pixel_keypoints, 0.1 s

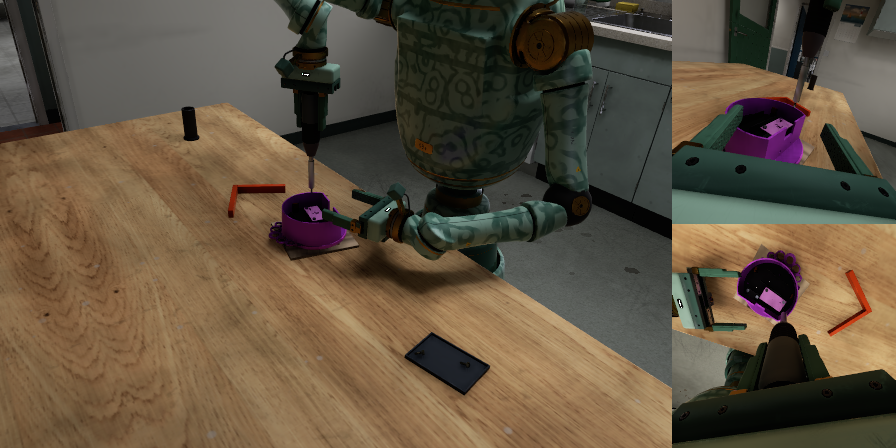R -52 -212 1137, -1 85 52, -94 -19 29, 37. L 15 -40 1148, -82 -31 48, 57 -41 71, 100. Base. Camera 649, 2 -86 -52

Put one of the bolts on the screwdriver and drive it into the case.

R474270505485357506464352504 L547495502514454500484485504 B500500500
